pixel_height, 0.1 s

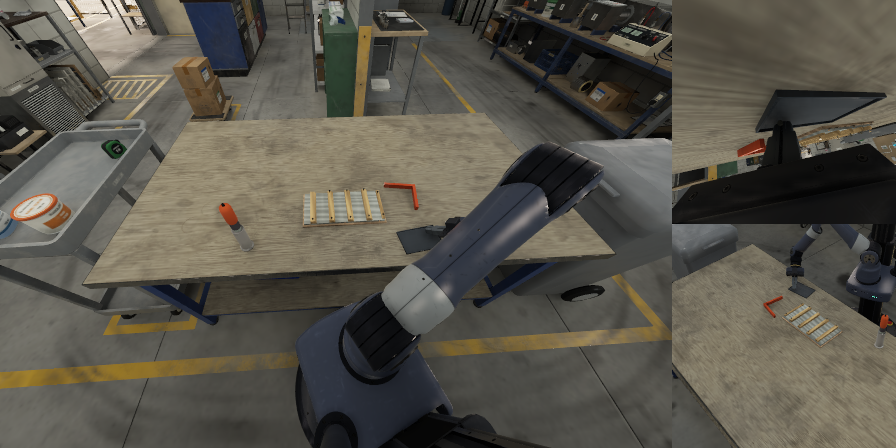R 345 669 481, -55 64 53, -69 0 -72, 2. Base. Camera 688, 0 80 61, 100 0 0

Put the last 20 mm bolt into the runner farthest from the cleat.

R428230018500500500498 B500500500
